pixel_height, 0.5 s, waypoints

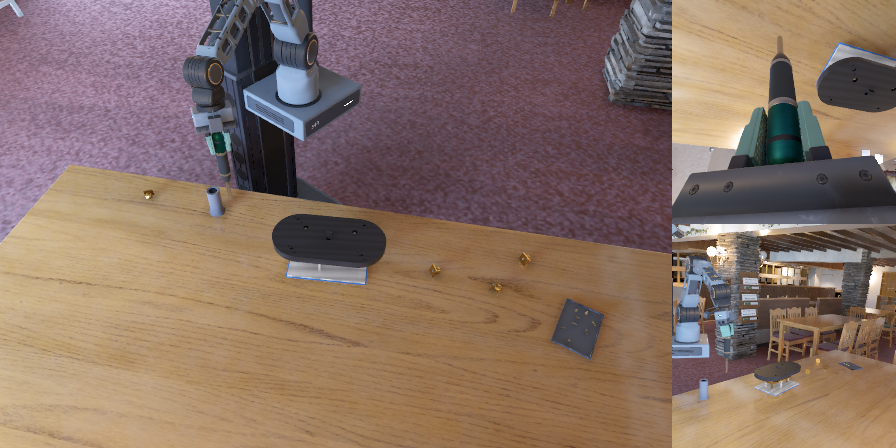R -286 773 985, 7 98 -19, 94 0 33, 30. Base. Camera 1088, 1 73 68, 100 -1 0

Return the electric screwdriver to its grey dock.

R198131303500529500471 B500500500
